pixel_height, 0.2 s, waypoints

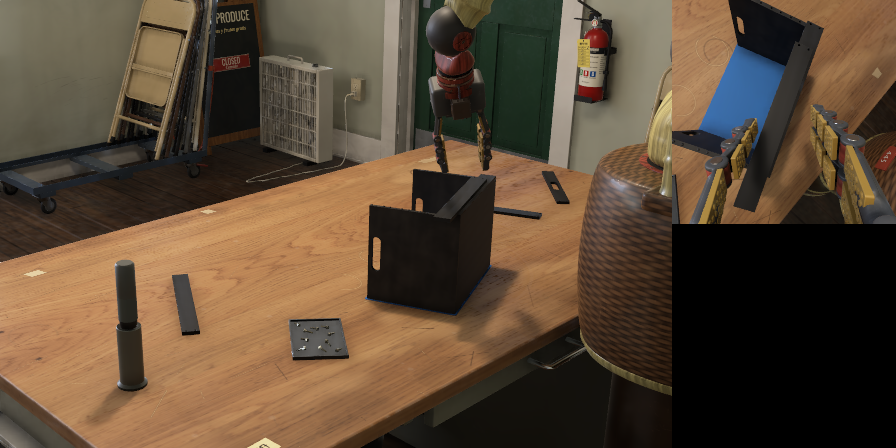R 242 492 1719, 18 90 39, 98 -19 0, 60. Base. Camera 778, 0 34 94, 100 -1 0

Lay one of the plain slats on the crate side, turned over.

R468152288482522515500
